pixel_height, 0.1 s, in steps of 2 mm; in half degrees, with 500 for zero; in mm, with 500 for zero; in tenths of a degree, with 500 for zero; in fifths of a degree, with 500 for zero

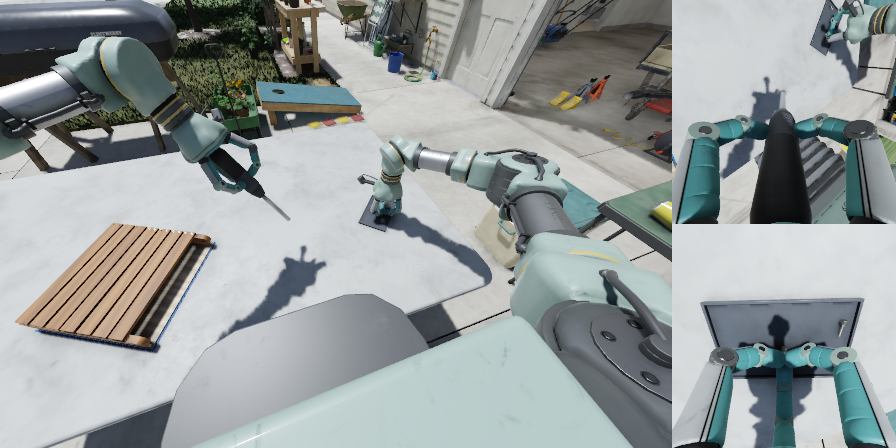R 164 584 528, 0 100 0, 83 0 56, 0, tips 0 -7 132, 7 4 132, -6 4 132. L -194 320 382, 50 86 -3, 77 -43 48, 28, tips 0 21 132, 19 -15 133, -18 -11 132. Base. Head -18 50. Camera 1352, 0 77 63, 100 0 0

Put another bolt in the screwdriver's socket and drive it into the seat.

R382210390500500500501t500503498i495497497m504498497 L246180517500500500485t501487492i477512482m520508486 B500500500 E500500
